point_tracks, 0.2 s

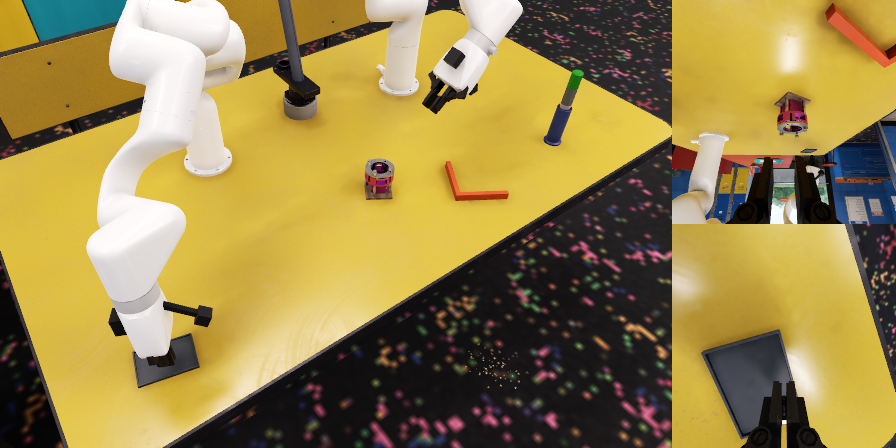R -313 236 954, 8 78 62, 13 61 -78, 4. L 242 -301 1284, -59 77 24, 57 60 -56, 19. Camera 1674, 1 -69 -73
0: (141.9, 308.3, 0.880)
1: (163.2, 347.9, 0.964)
2: (161.6, 358.4, 0.945)
10: (466.1, 57.9, 1.255)
11: (439.7, 103.4, 1.273)
12: (428.9, 95.9, 1.294)

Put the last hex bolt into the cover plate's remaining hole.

0: (146.8, 294.9, 0.874)
1: (170.0, 334.8, 0.959)
2: (167.7, 343.9, 0.944)
10: (451.9, 64.9, 1.233)
11: (425.3, 111.2, 1.250)
12: (414.6, 103.4, 1.271)
